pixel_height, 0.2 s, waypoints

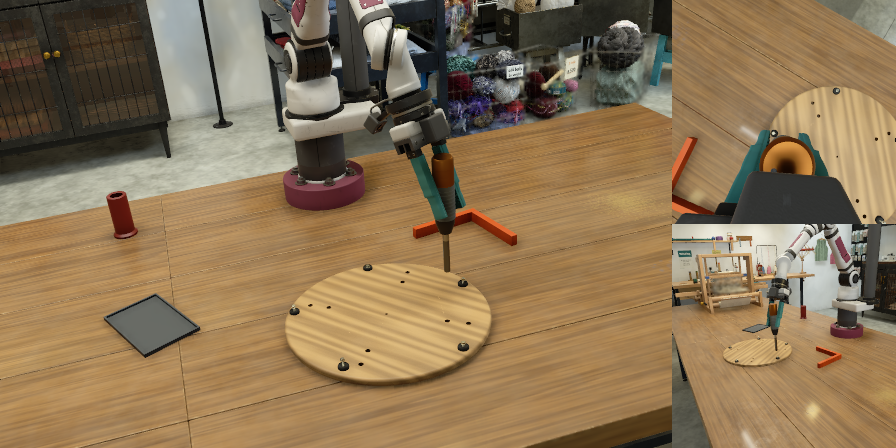R 119 478 984, 28 92 -28, -74 2 -67, 32. Camera 634, -5 45 89, 99 10 0

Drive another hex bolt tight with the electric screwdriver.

R450204156499500503468
